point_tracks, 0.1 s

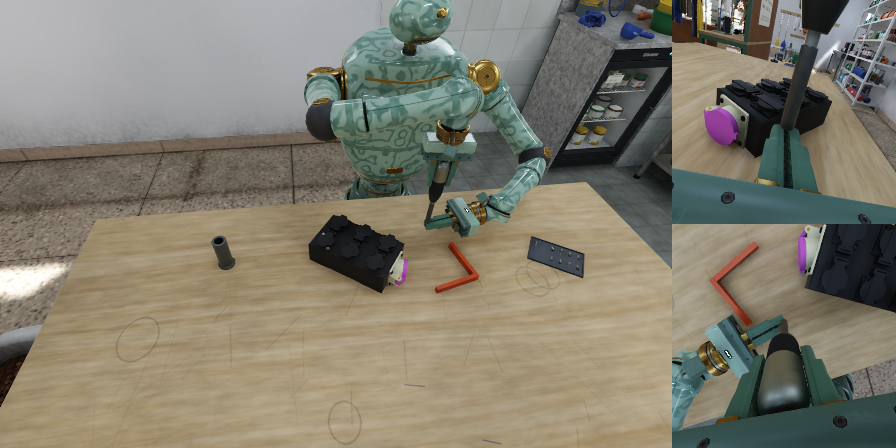R 255 -109 851, -1 71 71, -100 -3 3, 34. L 263 1 965, -97 22 -7, -21 -71 68, 4. Base. Camera 797, 1 -69 -72
0: (449.2, 136.5, 0.766)
1: (448.6, 179.5, 0.850)
2: (426.6, 178.8, 0.851)
10: (468.5, 214.1, 0.974)
11: (426.6, 220.3, 0.973)
12: (429.9, 226.2, 0.957)
base: (0.000, 0.000, 0.000)

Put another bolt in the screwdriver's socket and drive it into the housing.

0: (448.8, 137.7, 0.768)
1: (446.3, 180.4, 0.852)
2: (428.3, 179.8, 0.854)
10: (468.4, 213.5, 0.973)
11: (426.6, 219.6, 0.972)
12: (430.1, 225.9, 0.955)
